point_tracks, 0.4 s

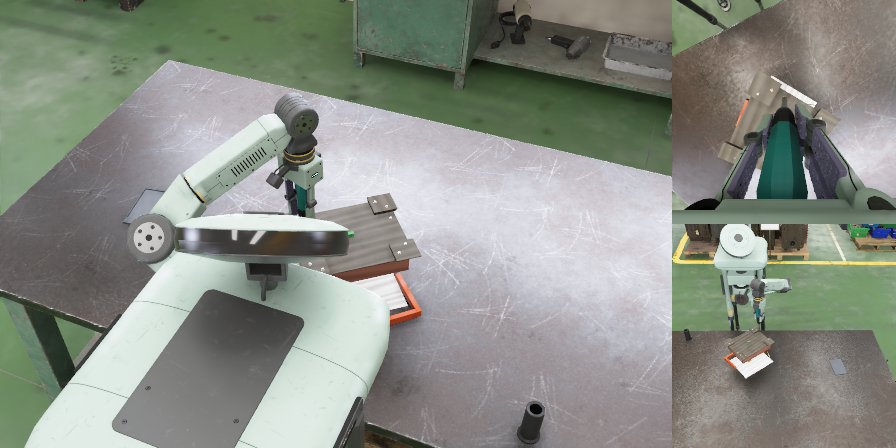R -70 -31 1659, 3 73 68, -72 -46 52, 27. Base. Camera 1448, -1 -73 -69
0: (299.4, 165.3, 1.577)
1: (310.3, 213.7, 1.647)
2: (295.3, 204.0, 1.671)
base: (0.000, 0.000, 0.000)

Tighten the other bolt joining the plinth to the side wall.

0: (299.2, 160.0, 1.566)
1: (307.3, 204.3, 1.647)
2: (298.2, 203.2, 1.650)
